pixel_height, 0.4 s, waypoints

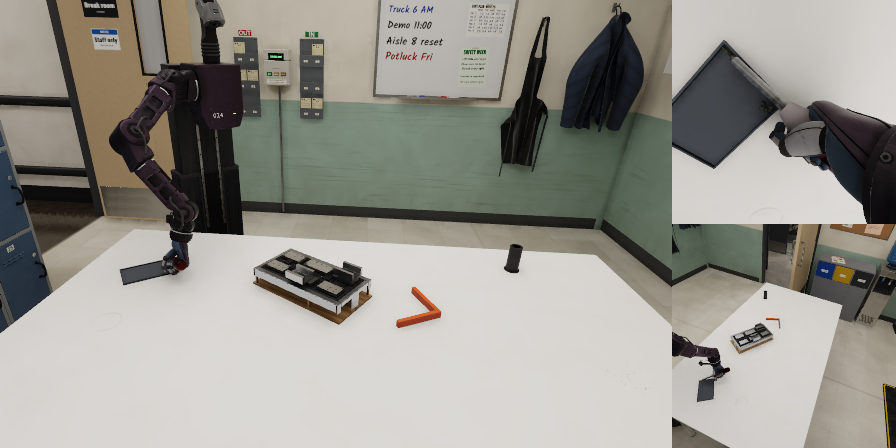R -508 643 1053, -65 53 -54, 50 84 22, 0, tips 30 53 87, 17 29 60, 5 28 60, -7 24 56, -18 24 54. Base. Camera 671, 1 41 91, 100 -2 0

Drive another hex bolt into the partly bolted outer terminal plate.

R163275019508494486500t499502499i501509485m500511490r499511490l500511484 B500500500
